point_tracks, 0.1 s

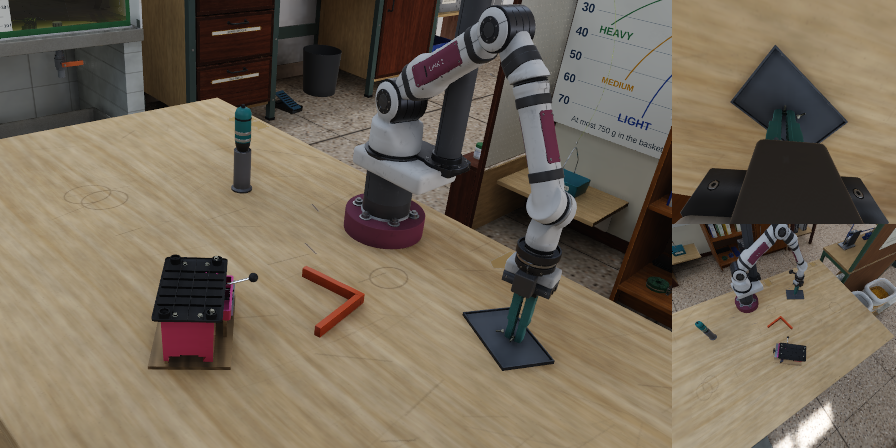R 304 184 1129, -9 87 49, -81 -35 47, 6. Camera 699, 9 -87 -49
0: (531.0, 272.7, 1.070)
1: (521.4, 334.9, 1.122)
2: (507.1, 328.3, 1.135)

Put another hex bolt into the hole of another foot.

0: (531.4, 271.2, 1.069)
1: (520.2, 332.7, 1.122)
2: (509.1, 327.6, 1.132)
